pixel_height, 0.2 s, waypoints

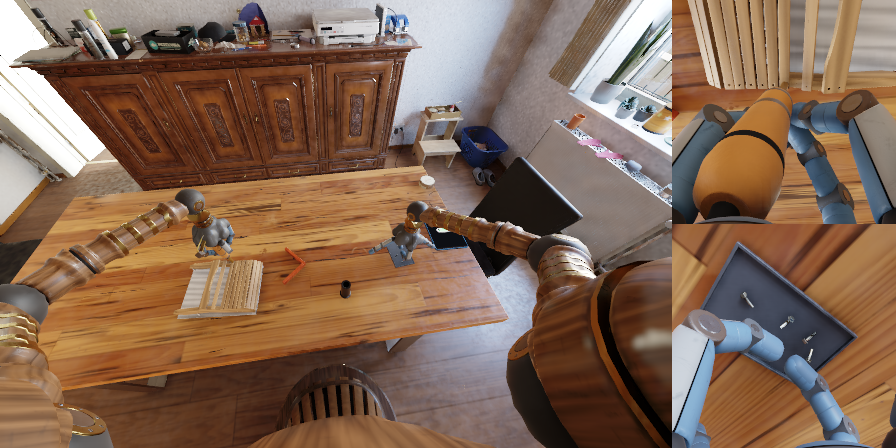R 307 955 581, 0 100 0, 10 0 -99, 9, tips 0 -15 163, 146 0 158, 0 14 163, -146 0 158. L -453 820 507, 0 100 1, -67 0 -74, 6, tips 0 18 175, 9 -11 171, -6 -8 173, -8 6 172. Base. Camera 989, 0 79 61, 100 0 0

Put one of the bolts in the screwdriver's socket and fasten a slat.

R400250034500500500501t500500500i500500500m500500500r500500500 L223249165499500500494t500491495i491510495m506510493r509494494 B500500500
